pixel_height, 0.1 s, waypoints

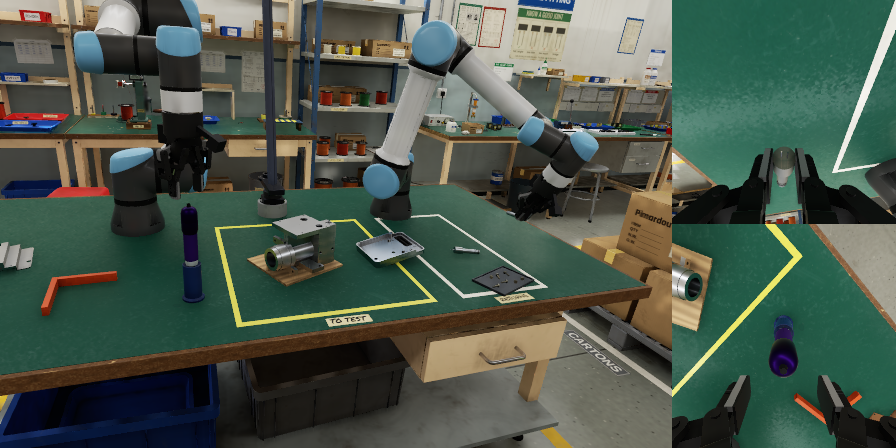R -287 281 889, 0 100 0, -45 0 -90, 58. L 619 441 1325, -21 88 43, -96 -12 -23, 19. Camera 544, 2 36 93, 100 -7 0

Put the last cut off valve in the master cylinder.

R186185263499500500500 L516209116497517505481
